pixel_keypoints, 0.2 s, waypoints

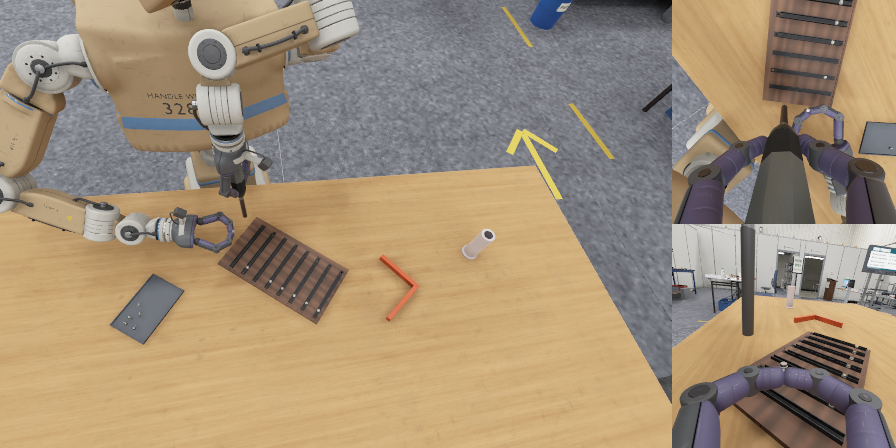R -262 24 877, 97 5 23, 8 84 -53, 0, tips 0 -7 129, 0 6 130. L -220 -86 763, -13 48 87, -34 80 -49, 23, tips 0 19 145, 0 -20 146. Base. Camera 1637, 12 -49 -86

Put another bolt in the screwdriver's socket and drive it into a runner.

R360497521407495511407505513t500503498i500495497 L395390499400449504405436494t500477489i500534483 B500500500
